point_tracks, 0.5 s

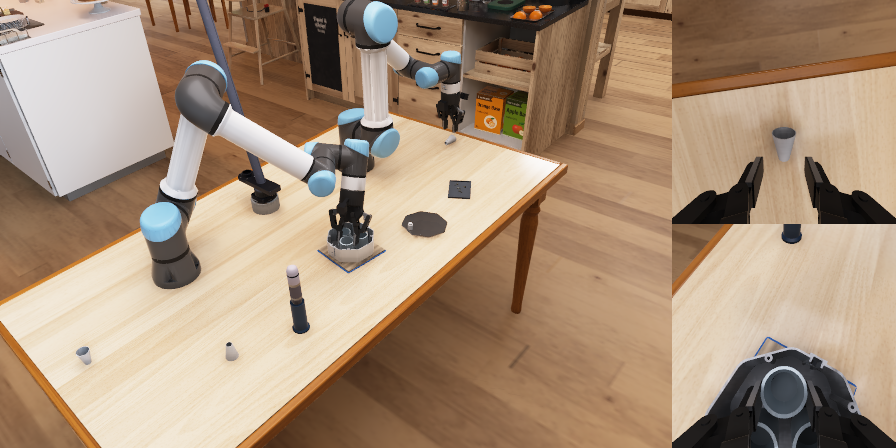R 37 40 1712, -9 98 18, -93 -15 34, 43. L 464 -401 2259, 11 81 57, 61 40 -68, 44. Camera 1093, -8 -81 -58
0: (350.8, 197.6, 1.691)
1: (356.5, 237.8, 1.701)
2: (337.4, 234.5, 1.722)
10: (449.5, 96.4, 2.190)
11: (455.1, 126.5, 2.238)
12: (443.2, 122.1, 2.281)

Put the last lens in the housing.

0: (350.4, 199.7, 1.694)
1: (354.4, 239.4, 1.707)
2: (339.1, 236.8, 1.724)
10: (449.5, 96.5, 2.191)
11: (455.1, 126.5, 2.238)
12: (443.2, 122.1, 2.281)
